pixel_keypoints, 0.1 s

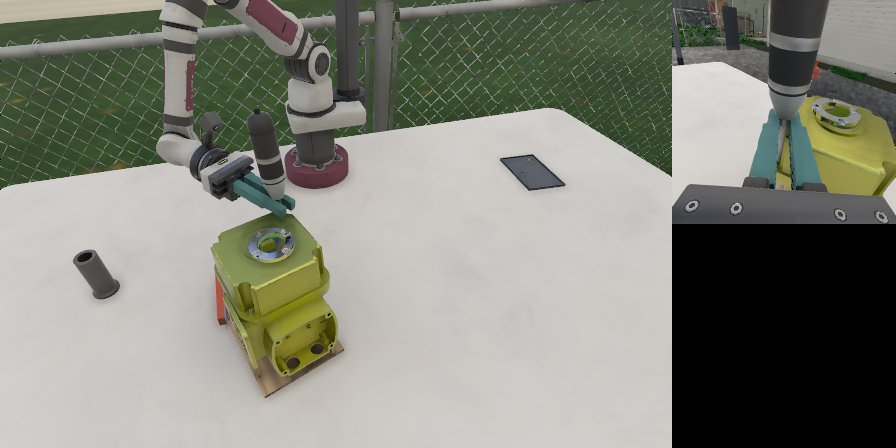R -81 -28 579, 81 46 -36, -57 54 -62, 10. Camera 561, -4 -76 -65

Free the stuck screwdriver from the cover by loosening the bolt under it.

R398416514451465494441475507
